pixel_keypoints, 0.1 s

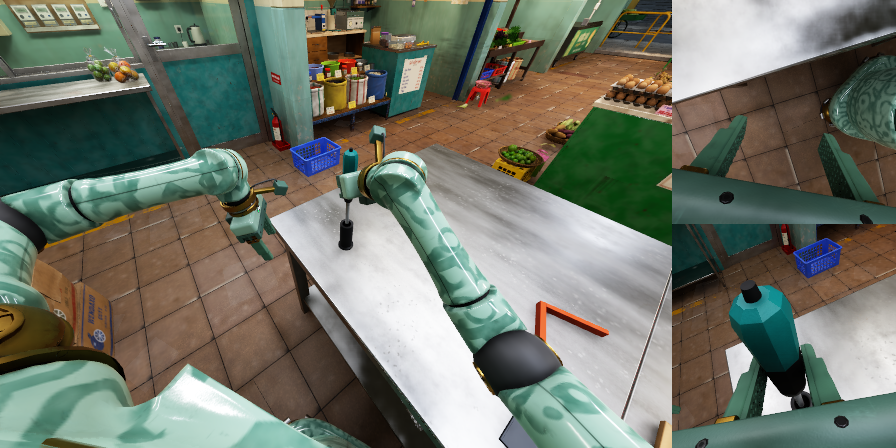R 31 -104 545, -32 -19 93, 93 -26 27, 34. L -165 45 551, 21 67 72, 12 71 -70, 72. Base. Head 23 46. Camera 561, 0 -70 -72

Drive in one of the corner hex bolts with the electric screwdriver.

R536424470504427478521422474 L408473500 E501500
